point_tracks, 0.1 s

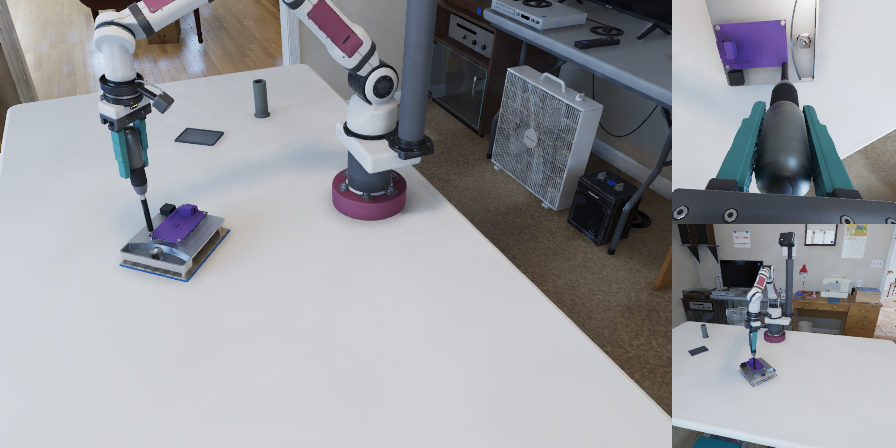R -371 -107 1033, -11 77 63, -47 52 -72, 36. Camera 721, 0 -81 -59
0: (124.5, 105.6, 0.958)
1: (143.7, 158.0, 1.053)
2: (121.7, 171.4, 1.013)

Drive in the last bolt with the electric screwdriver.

0: (125.1, 107.9, 0.960)
1: (141.3, 161.8, 1.050)
2: (125.5, 171.5, 1.021)
